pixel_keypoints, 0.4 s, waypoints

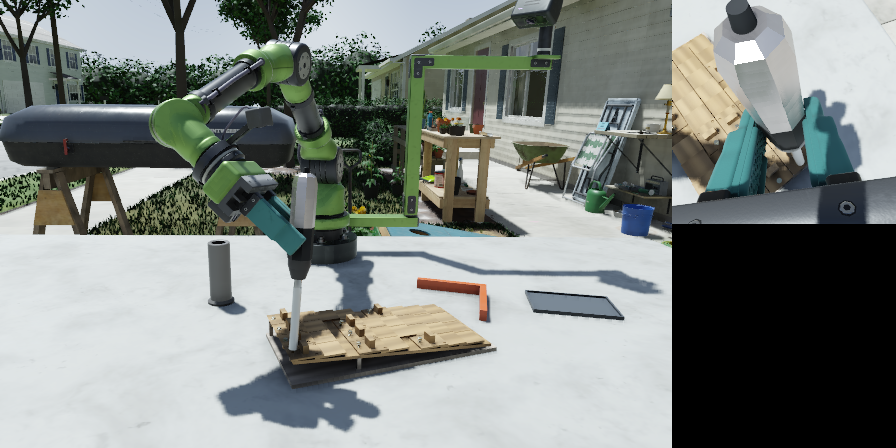R -50 18 633, 73 68 -8, -21 12 -97, 30. Camera 359, 1 -97 -24

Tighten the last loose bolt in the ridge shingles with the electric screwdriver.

R379436475453526462449532505
